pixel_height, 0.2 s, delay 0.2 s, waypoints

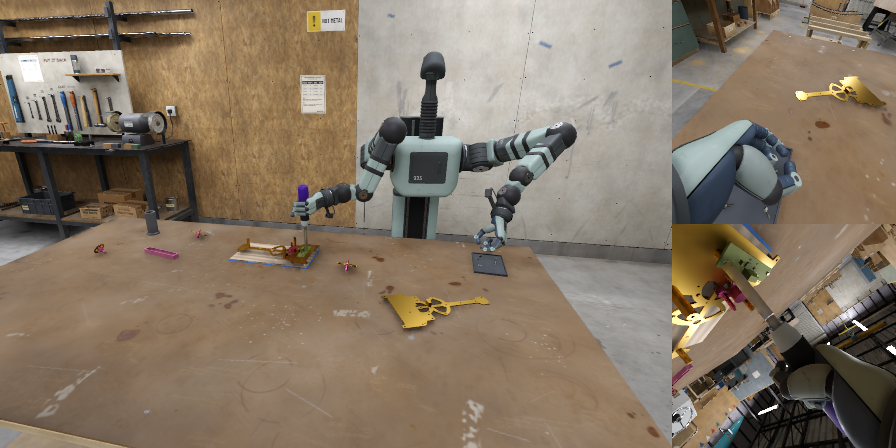R -157 362 1144, -100 6 6, -5 9 -99, 0, tips 29 53 87, 17 31 57, 5 30 57, -8 27 52. L 443 456 1046, -78 63 0, -31 -38 87, 2, tips 15 -29 91, 15 -50 92, 5 -37 62, -9 -34 55. Base. Camera 526, 0 34 94, 100 0 0

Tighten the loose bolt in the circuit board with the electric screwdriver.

R288208165500501499500t499502499i500507490m500508493r498510493 L477246070499501500501t500501500i500500500m500499500r500500499 B500500500
